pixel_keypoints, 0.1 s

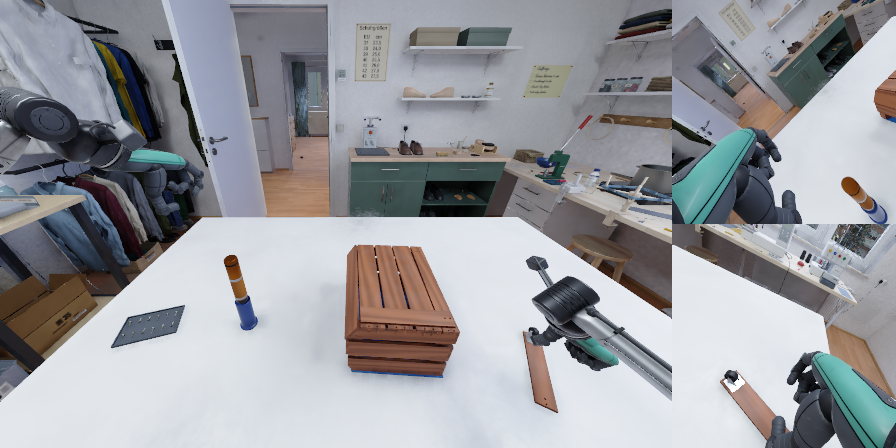R 484 269 489, 4 75 66, 99 8 -15, 27, tips 16 18 107, 16 76 108, 6 43 74, -10 40 66, -21 39 59. L -306 -42 462, 5 77 64, -25 63 -74, 25, tips 16 -19 107, 16 -75 108, 7 -44 74, -10 -40 66, -21 -39 60. Base. Head 0 23. Camera 1330, 0 -87 -49

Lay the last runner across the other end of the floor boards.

R759645500705679503733686500t499500500i500500500m500501499r500500500l500500499 L319382500344477505358461495t500500500i500500500m500500499r500500500l500500500
